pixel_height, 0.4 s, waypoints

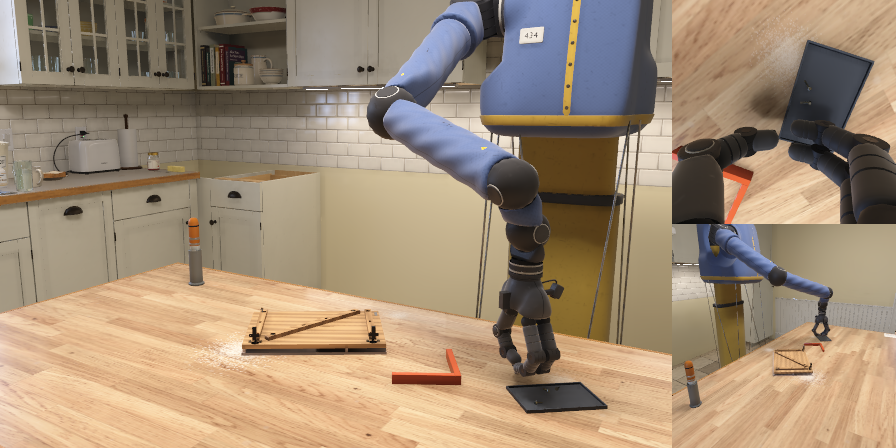R 345 480 1068, 1 100 0, 32 0 -95, 12, tips 0 -18 159, 15 17 160, -15 16 160. Base. Camera 523, 0 19 98, 100 0 0

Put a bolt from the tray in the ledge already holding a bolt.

R542372036500552501499t500500500i500500500m500500500 B500500500
